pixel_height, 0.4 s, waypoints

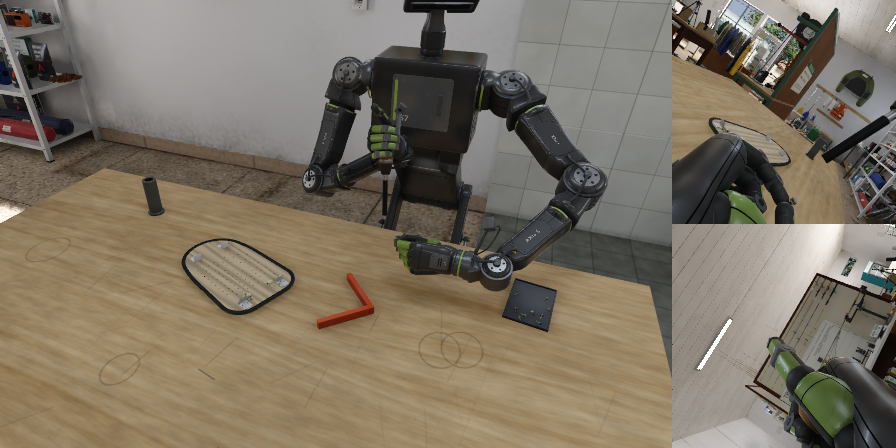R 137 367 939, 36 -43 -83, -93 -24 -28, 0, tips 67 95 80, 22 35 72, 5 30 62, -11 30 65, -29 44 74. L 156 613 905, -47 17 87, 88 20 43, 0, tips 19 -41 106, 19 -54 107, 7 -44 66, -10 -41 59, -22 -41 54. Base. Camera 728, 0 54 84, 100 0 0

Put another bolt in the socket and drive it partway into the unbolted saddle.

R414118382494497495500t498501501i500501497m500502496r500502495l500500498 L402237114500500500500t500498499i501502498m500500500r500499499l501500500 B500500500
